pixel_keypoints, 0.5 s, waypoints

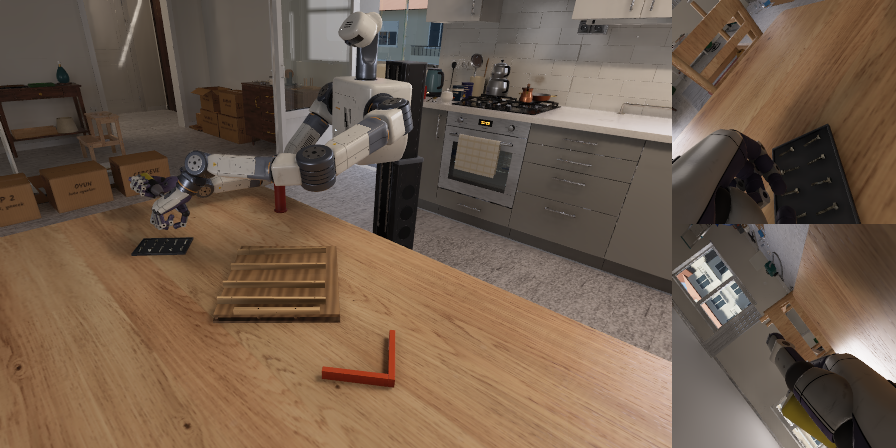R -642 -170 1254, -39 -46 -80, -74 67 -3, 0, tips 67 94 79, 22 58 93, 5 51 89, -12 47 84, -29 50 78. L -476 19 1131, -4 90 43, 94 -11 31, 3, tips 18 -34 106, 18 -60 108, 6 -44 75, -10 -40 66, -21 -39 59. Base. Camera 564, 1 -90 -43

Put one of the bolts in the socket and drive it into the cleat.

R329454482305421478300428476t498500502i500498495m500498494r500499496l500500498 L326473532335529528325527533t500500500i499500499m500500500r500500500l500500500 B500500500
